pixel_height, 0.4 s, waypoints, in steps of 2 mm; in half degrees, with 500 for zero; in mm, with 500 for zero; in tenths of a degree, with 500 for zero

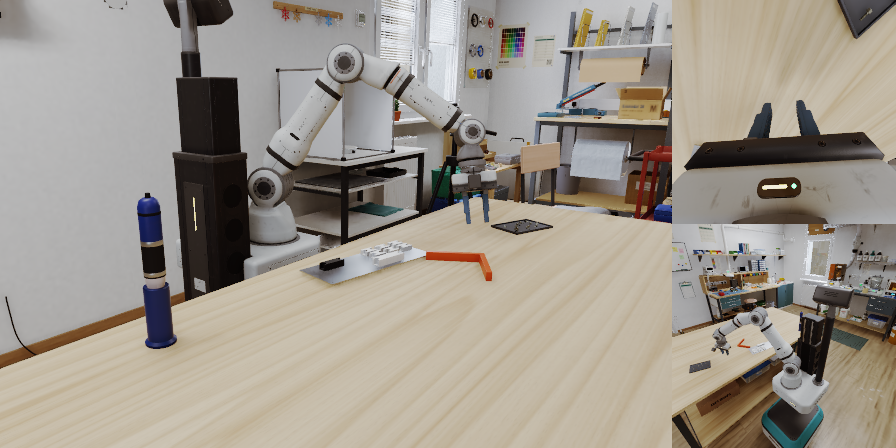R 370 331 1318, 9 96 -26, 97 -14 -18, 34. Base. Camera 1147, 0 25 97, 100 0 0

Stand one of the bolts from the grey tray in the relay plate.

R504214407484470505494 B500500500
